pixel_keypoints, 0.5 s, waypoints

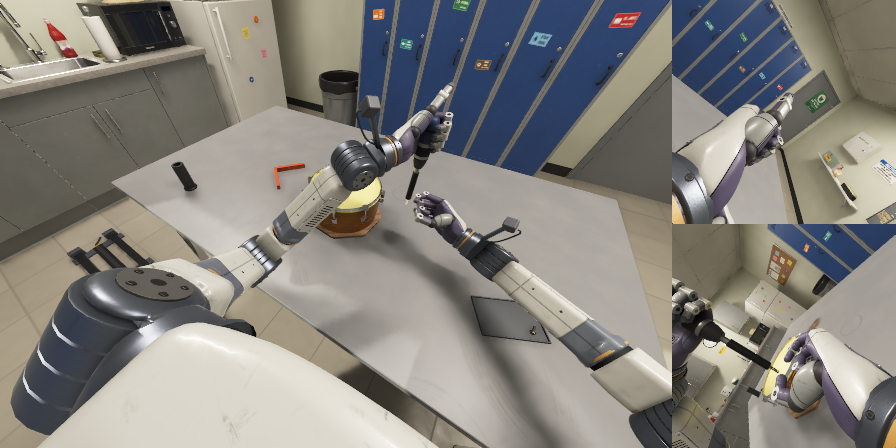R 196 -48 578, -97 -24 4, 21 -73 65, 11, tips 18 29 106, 18 66 107, 6 43 74, -10 41 66, -21 39 60. L 243 -179 421, 97 11 -22, -22 80 -56, 0, tips 66 -95 80, 21 -37 69, 5 -34 67, -12 -32 65, -27 -37 69. Base. Head 32 48. Camera 559, 0 -67 -74

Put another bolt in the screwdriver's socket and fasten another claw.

R646494469597489487596481475t502521490i503481491m500500496r500500496l501500496 L531307558585337595585332598t499499500i500499498m500497496r500497495l500498498 B500500500 E498500
